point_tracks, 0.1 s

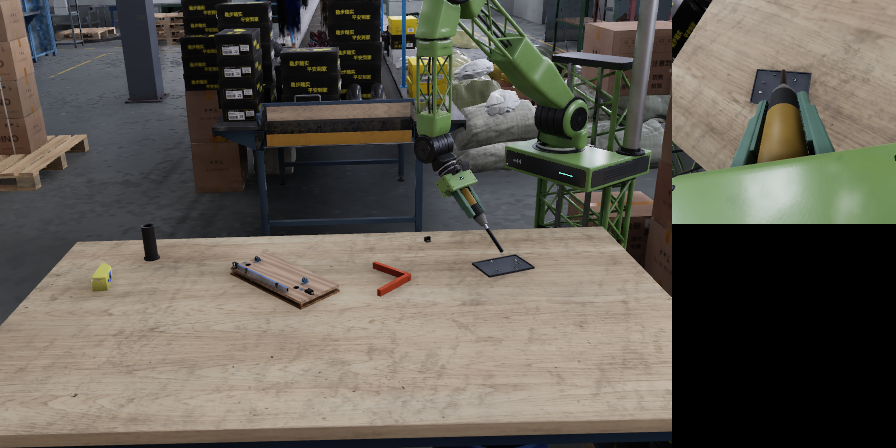R 405 -25 1948, 49 84 -25, -76 26 -59, 34. Base. Camera 845, -3 -93 -37
0: (454.4, 179.6, 1.979)
1: (482.6, 211.7, 1.964)
2: (470.5, 216.5, 1.932)
base: (0.000, 0.000, 0.000)

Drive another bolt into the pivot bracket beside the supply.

0: (454.6, 178.8, 1.979)
1: (481.7, 211.3, 1.962)
2: (471.8, 215.2, 1.936)
base: (-0.030, 0.021, -0.052)
